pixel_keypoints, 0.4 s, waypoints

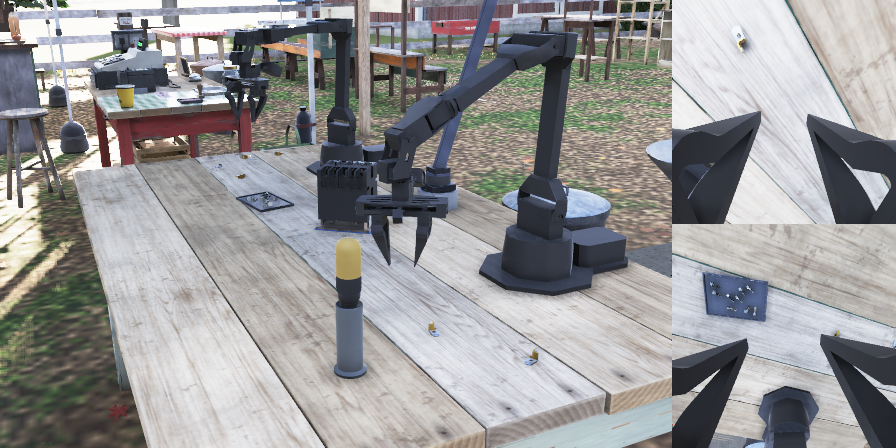R -240 -289 1892, -1 95 30, -69 -22 69, 66. L 113 58 1193, 4 96 28, -96 -4 27, 42. Camera 525, -2 -95 -31

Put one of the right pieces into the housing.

R409271500420341500401336500 L606497420583603423622608424
